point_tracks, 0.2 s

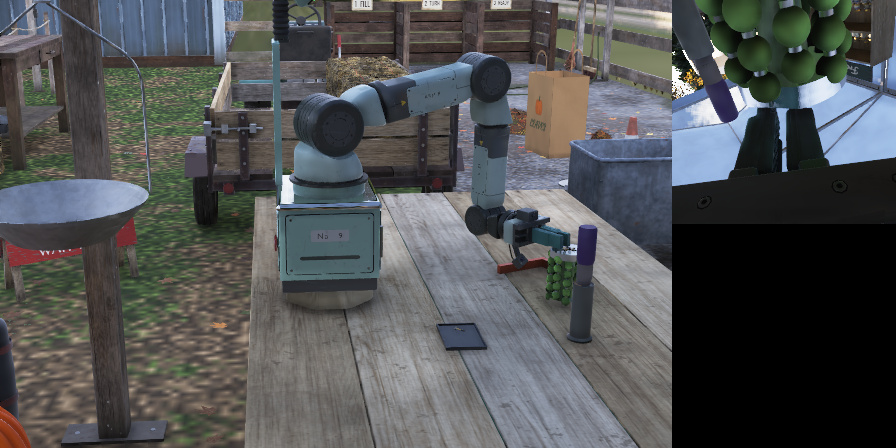R 471 34 1844, 57 21 -80, 82 -20 53, 11. Camera 694, 0 -96 -28
0: (518.0, 226.8, 1.939)
1: (554.9, 240.6, 1.835)
2: (565.1, 237.6, 1.852)

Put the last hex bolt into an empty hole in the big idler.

0: (518.6, 215.8, 1.931)
1: (554.1, 231.5, 1.826)
2: (567.3, 227.6, 1.847)
